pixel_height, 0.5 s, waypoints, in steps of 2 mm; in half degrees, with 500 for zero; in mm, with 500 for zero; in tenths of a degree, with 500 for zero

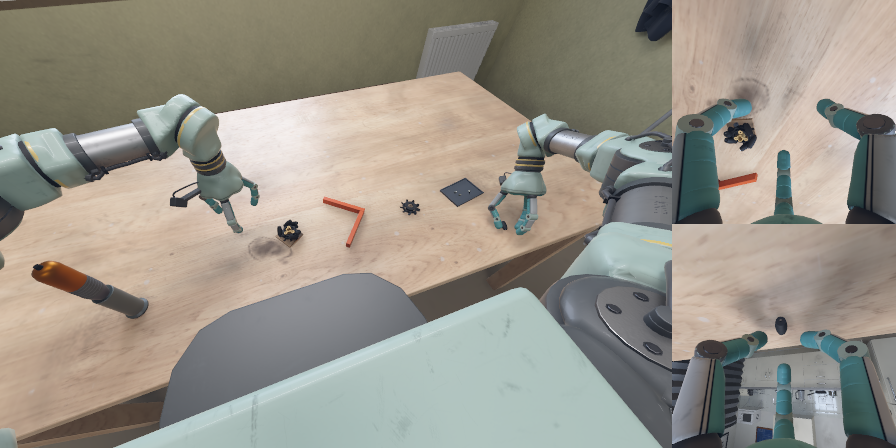R 487 541 371, -4 79 -61, 84 -31 -45, 44, tips 0 -30 146, 26 15 147, -26 15 147. L -249 472 366, 0 100 -1, -98 0 21, 83, tips 0 50 147, 43 -25 146, -43 -25 146. Base. Camera 1331, 0 82 57, 100 0 0

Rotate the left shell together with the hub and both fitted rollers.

R512225395500500500501t500500500i500500500m500500500 L251212429500576499501t500500500i500500500m499500500 B500500500
